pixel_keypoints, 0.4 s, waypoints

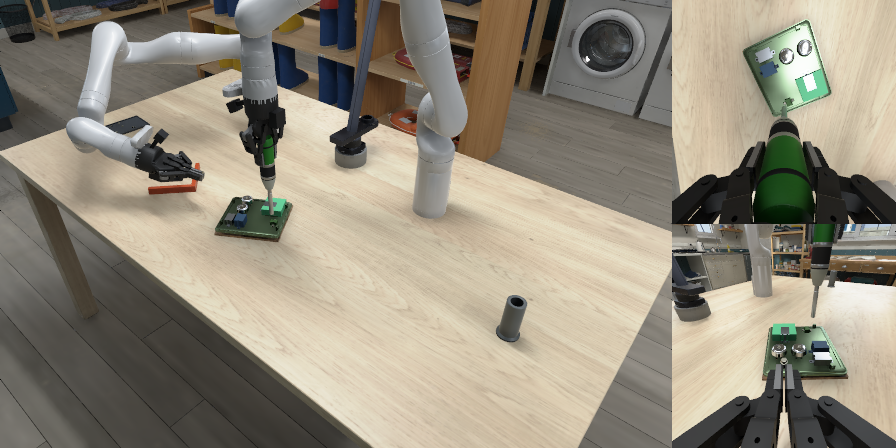R -377 -133 1377, 94 33 2, -20 60 -78, 2. L -164 -165 1207, 0 80 60, 54 -51 67, 40. Camera 831, 0 -80 -61

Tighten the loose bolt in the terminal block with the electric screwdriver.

R316402500359422498358426502 L427322510439388504422399514
